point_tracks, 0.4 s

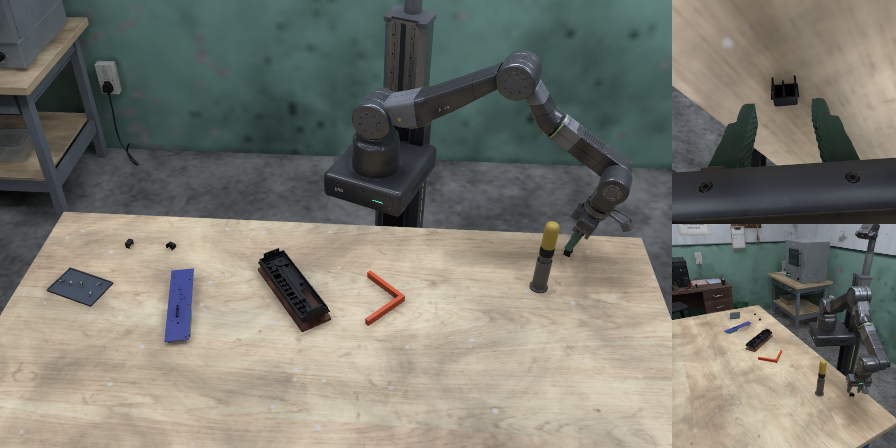R 654 47 1963, -23 65 73, -54 53 -65, 43. Base. Camera 1344, -2 -77 -64
0: (593.4, 211.5, 1.876)
1: (575.6, 234.0, 1.983)
2: (568.1, 246.5, 1.942)
base: (0.000, 0.000, 0.000)

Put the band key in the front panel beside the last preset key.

0: (595.2, 214.0, 1.876)
1: (575.0, 234.9, 1.985)
2: (567.9, 247.1, 1.946)
